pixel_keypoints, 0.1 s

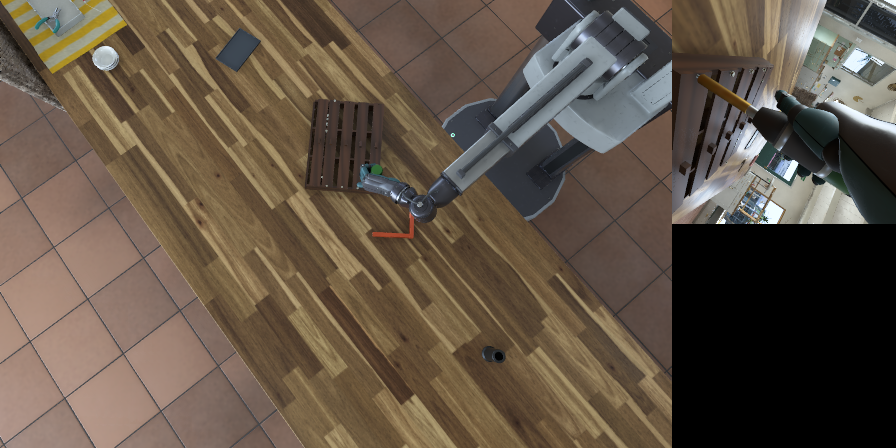R 106 -186 1337, -14 -87 47, -97 21 9, 0, tips 64 97 78, 21 44 87, 5 34 82, -11 34 77, -28 41 74. Base. Camera 1434, -2 -21 -98

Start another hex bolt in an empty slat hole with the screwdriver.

R541457502537406501530408501t501499501i500498494m500499492r500500495l500499498
